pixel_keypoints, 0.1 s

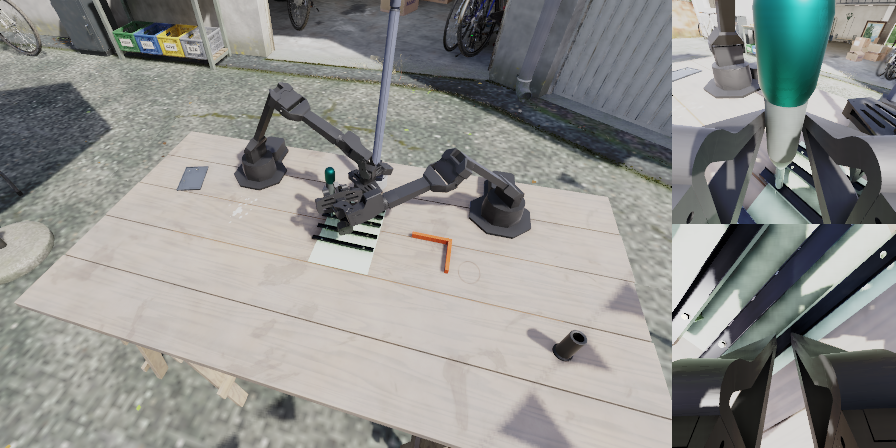R 100 -74 1282, 3 68 73, -55 -60 58, 13. L -18 -120 1172, -31 -48 82, 94 -26 21, 29. Camera 1683, -3 -68 -73

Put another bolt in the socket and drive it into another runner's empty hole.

R527430500528471502525466497 L505468500499443499488448501
